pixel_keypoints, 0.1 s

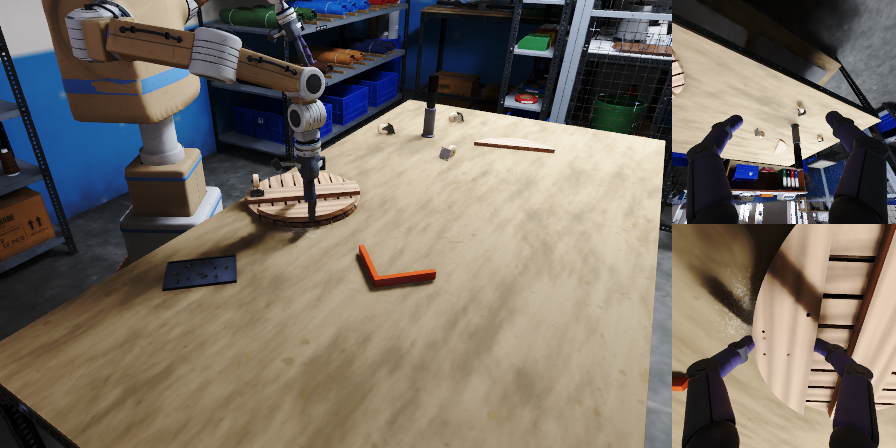R -66 -40 1181, 0 87 50, -17 -49 86, 65, tips 0 -41 146, 0 40 146. L -86 -522 1550, 42 78 46, 3 -52 86, 99, tips 0 58 146, 0 -58 147. Base. Camera 606, 0 -86 -51

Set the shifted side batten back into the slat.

R473410501475487506472468496t500527494i500462489 L456209500474255502471269497t500500500i500500500 B500500500
